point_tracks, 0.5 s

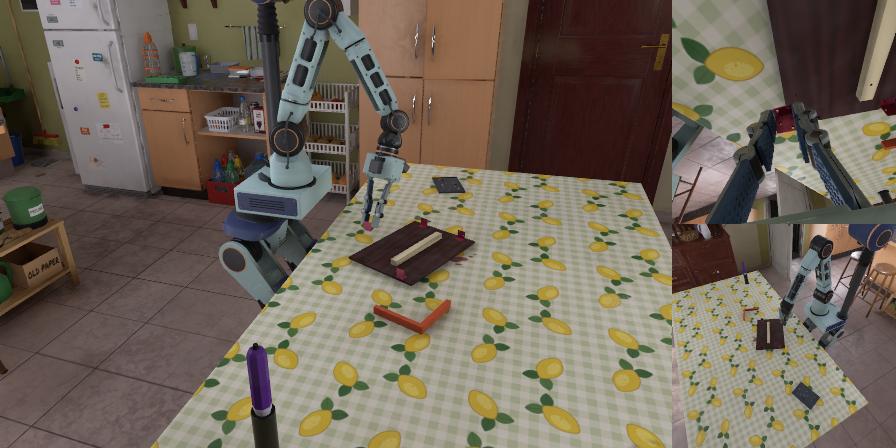R 100 -14 1489, -23 97 9, 79 24 -56, 22. Base. Camera 726, -3 -90 -43
0: (379.9, 176.9, 1.478)
1: (363.9, 216.3, 1.500)
2: (376.0, 219.7, 1.477)
base: (0.000, 0.000, 0.000)

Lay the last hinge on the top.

0: (377.3, 200.2, 1.411)
1: (362.4, 241.3, 1.431)
2: (368.1, 243.5, 1.418)
